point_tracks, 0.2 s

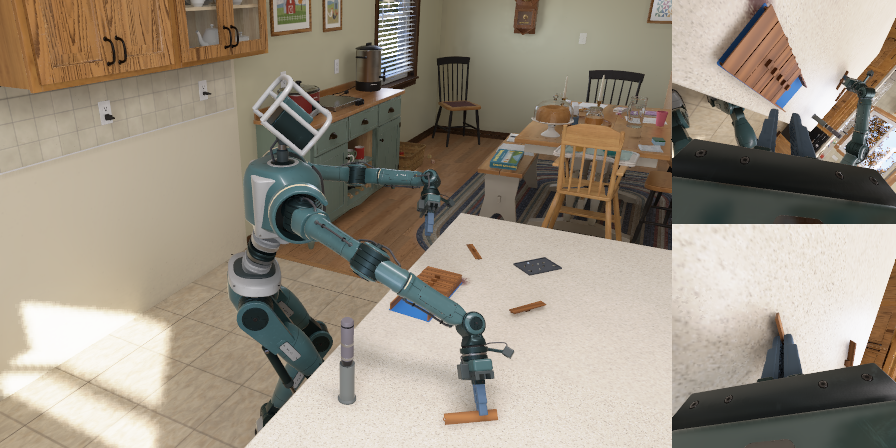R 358 457 1393, 8 96 -26, 10 -26 -96, 3. L 329 26 2015, -10 91 -40, 13 -39 -91, 17. Base. Camera 985, 0 -92 -39
0: (474.2, 359.1, 1.424)
1: (479.5, 409.0, 1.404)
2: (482.6, 409.5, 1.382)
10: (429.2, 200.0, 2.063)
11: (429.4, 228.2, 1.998)
12: (426.4, 232.2, 2.032)
base: (0.000, 0.000, 0.000)

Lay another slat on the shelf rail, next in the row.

0: (474.2, 359.0, 1.423)
1: (479.6, 408.9, 1.402)
2: (482.5, 409.3, 1.383)
10: (429.0, 200.0, 2.062)
11: (429.3, 228.3, 1.997)
12: (426.4, 232.2, 2.031)
